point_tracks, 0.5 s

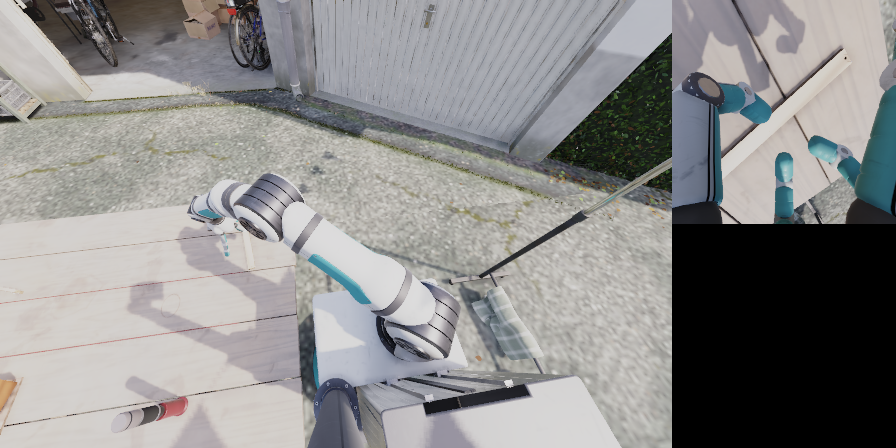R -433 10 932, -10 22 97, 95 -26 16, 46, tips 0 -31 133, 112 -36 129, 18 25 133, -18 25 133, -111 -36 131. Base. Head -8 58. Camera 1655, 0 -53 -85
0: (219.3, 218.3, 0.816)
1: (222.7, 227.4, 0.927)
2: (239.0, 223.2, 0.937)
3: (0.000, -0.031, 0.133)
4: (0.112, -0.036, 0.129)
5: (0.018, 0.025, 0.133)
6: (-0.018, 0.025, 0.133)
7: (-0.111, -0.036, 0.131)
base: (0.000, 0.000, 0.000)
head: (-0.140, 1.012)

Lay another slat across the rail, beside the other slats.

0: (220.2, 208.0, 0.840)
1: (223.4, 218.1, 0.951)
2: (239.2, 213.9, 0.961)
5: (0.018, 0.025, 0.132)
7: (-0.113, -0.037, 0.129)
head: (-0.143, 1.010)
